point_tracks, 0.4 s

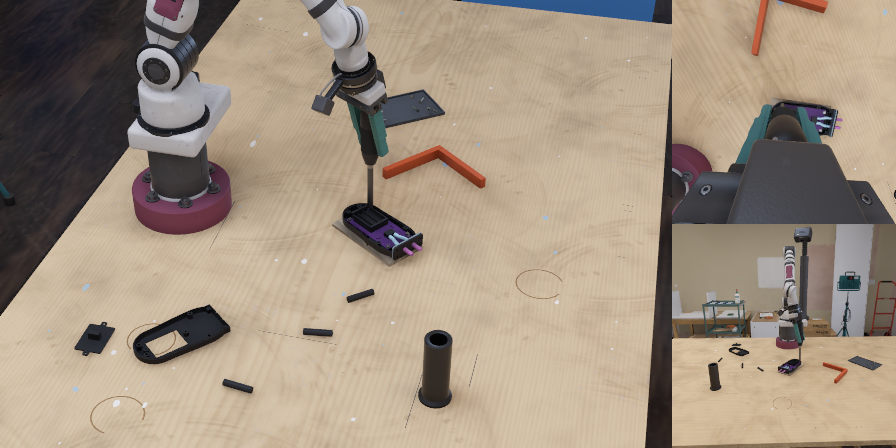R 61 -133 1840, 20 65 73, 68 44 -58, 32. Camera 1160, -1 -80 -60
0: (358.7, 88.0, 1.753)
1: (361.1, 135.9, 1.855)
2: (383.2, 148.6, 1.825)

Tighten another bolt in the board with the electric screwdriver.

0: (358.7, 86.8, 1.753)
1: (367.7, 139.1, 1.846)
2: (376.5, 144.0, 1.834)
